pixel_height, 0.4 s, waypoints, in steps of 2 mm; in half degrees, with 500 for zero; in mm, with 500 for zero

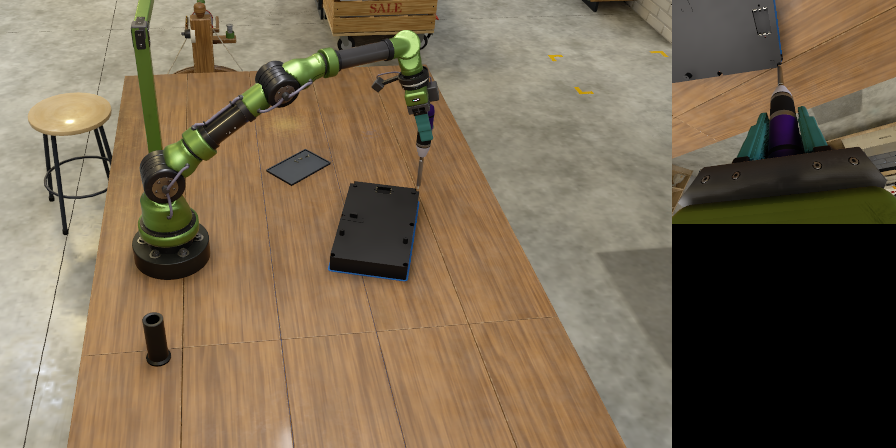R 240 929 1580, 30 95 -3, 12 -1 99, 39. Camera 1902, 2 61 79, 100 -3 0

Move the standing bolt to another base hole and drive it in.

R425130485500500500490
